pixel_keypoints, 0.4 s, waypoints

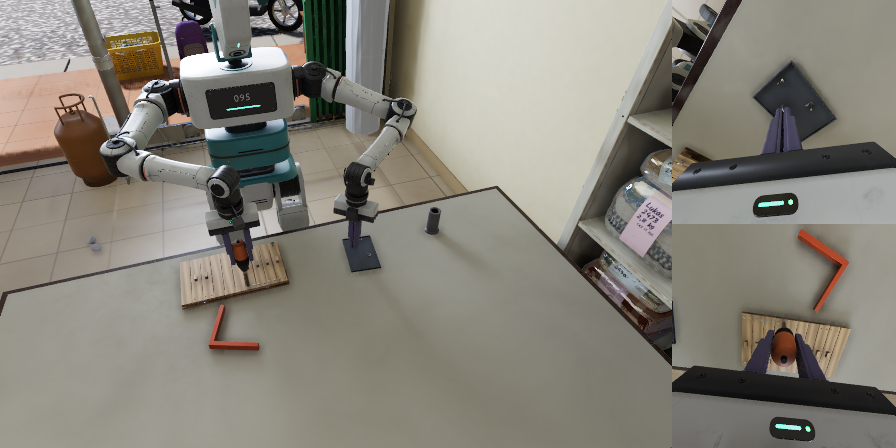R -262 93 1195, 2 75 67, -96 21 -21, 38. L 58 65 1386, -2 80 60, 92 24 -29, 2. Base. Camera 1761, -2 -75 -66

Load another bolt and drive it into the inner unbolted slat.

R398503504415548503397554505 L514477484509524485506523481 B500500500
